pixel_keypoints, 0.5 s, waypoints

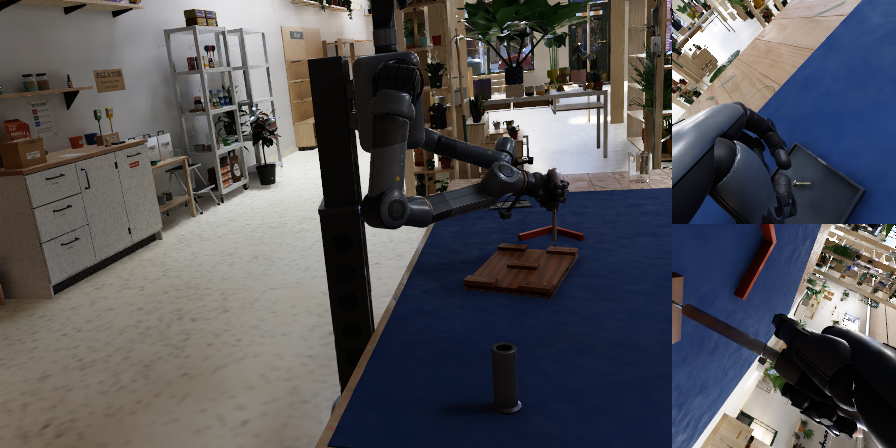R 633 -63 1604, 90 30 -30, 37 -20 91, 0, tips 66 96 78, 23 31 77, 6 28 66, -12 25 63. L 680 -103 2249, 11 96 25, -51 27 -82, 0, tips 17 -36 107, 25 -56 109, 6 -44 75, -13 -40 67. Base. Camera 576, -11 -96 -25

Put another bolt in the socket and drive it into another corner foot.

R691446501736466501736464501t501499501i500500493m500504494r500504493 L680410500t500500500i500500499m500500500r500500500 B500500500
